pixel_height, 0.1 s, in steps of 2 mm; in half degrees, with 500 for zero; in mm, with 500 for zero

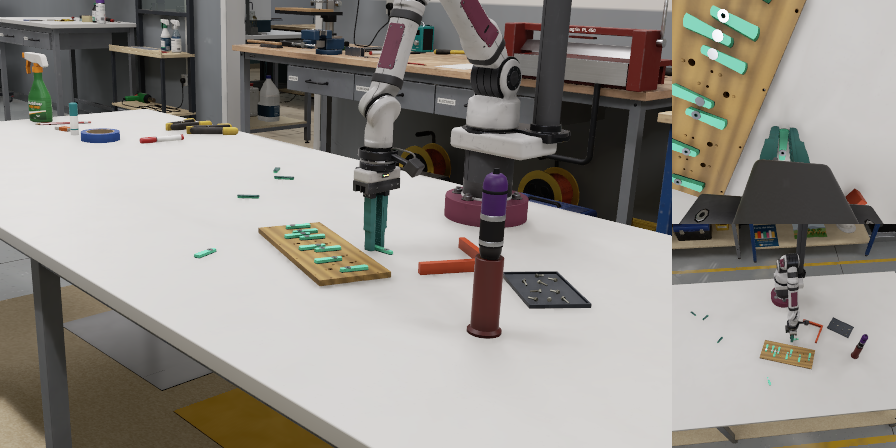R 80 441 1426, 0 100 0, 73 0 68, 13. Camera 1213, 1 27 96, 100 -2 0

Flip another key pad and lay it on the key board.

R374241387500500500496
